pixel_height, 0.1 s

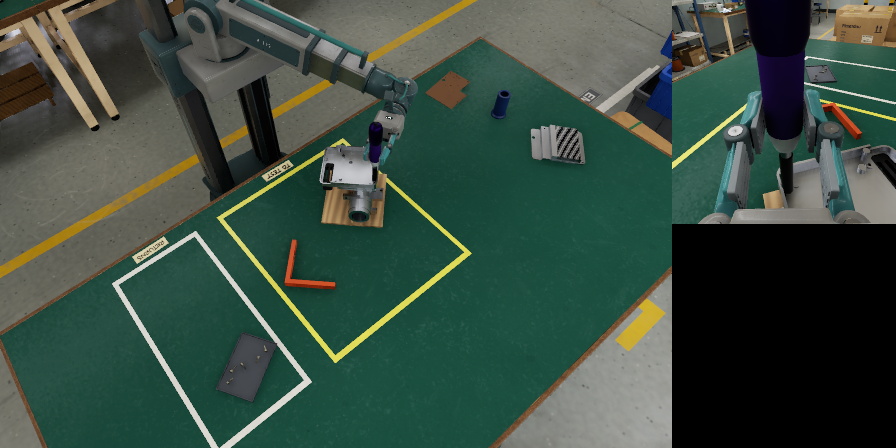R 53 958 826, -37 1 -93, -93 0 37, 28. Base. Camera 1185, -4 84 55, 100 5 0

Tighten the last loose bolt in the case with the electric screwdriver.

R375156225500500500472 B500500500
